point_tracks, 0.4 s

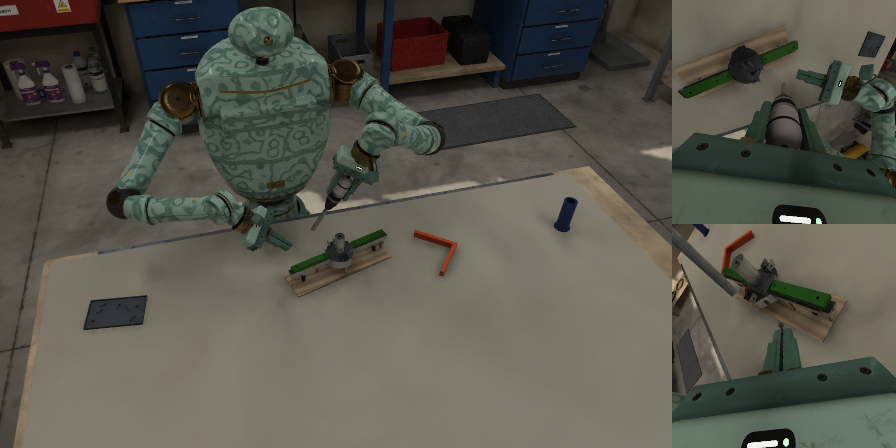R -138 58 1540, 76 48 42, -27 84 -48, 2. L 6 -81 1443, -47 66 58, -88 -35 -31, 36. Base. Camera 1159, 0 -75 -66
0: (248.3, 223.0, 1.489)
1: (285.9, 240.9, 1.546)
2: (283.4, 247.6, 1.535)
10: (360.5, 157.1, 1.373)
11: (327.5, 187.2, 1.434)
12: (346.7, 195.4, 1.452)
base: (0.000, 0.000, 0.000)

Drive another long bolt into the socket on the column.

0: (263.2, 219.0, 1.510)
1: (301.4, 235.0, 1.562)
2: (301.0, 239.9, 1.547)
10: (360.5, 156.8, 1.373)
11: (329.1, 187.6, 1.435)
12: (345.0, 194.4, 1.450)
